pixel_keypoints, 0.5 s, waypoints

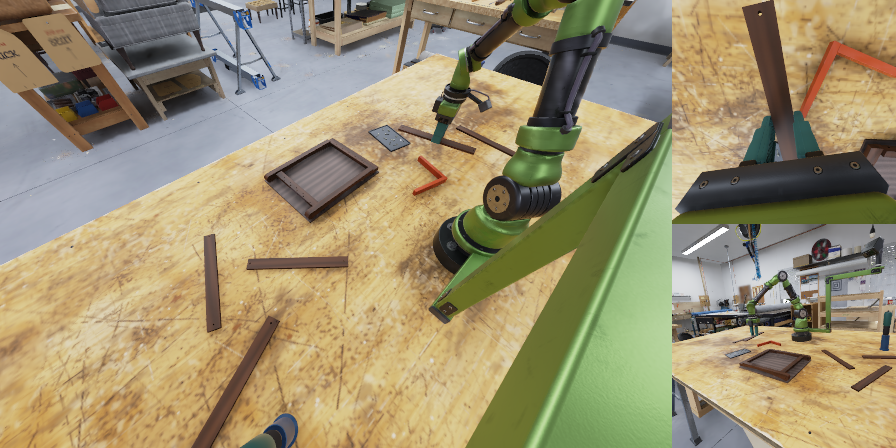R 342 -292 748, 1 57 82, -53 70 -48, 28. Camera 536, 0 -57 -82

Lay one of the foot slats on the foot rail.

R557318485549368486551379487
